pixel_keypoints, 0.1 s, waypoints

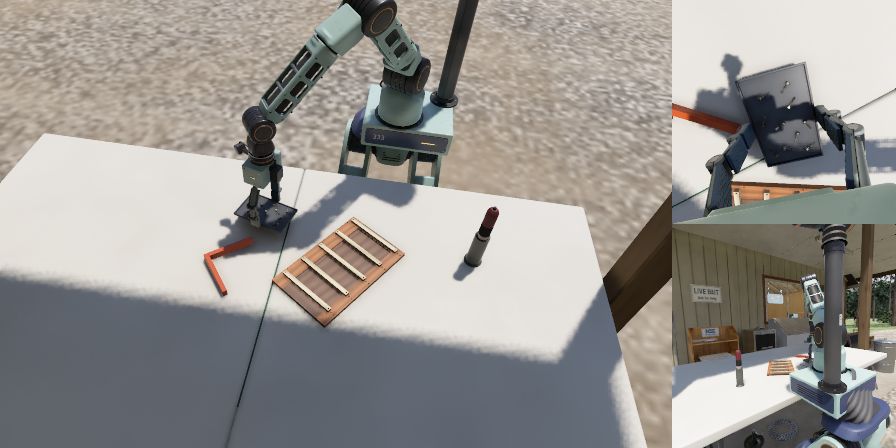R -192 -43 1338, -5 67 74, 42 -66 62, 96. Base. Camera 1035, 5 -66 -75

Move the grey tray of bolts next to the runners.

R441432502431498505454463498 B500500500
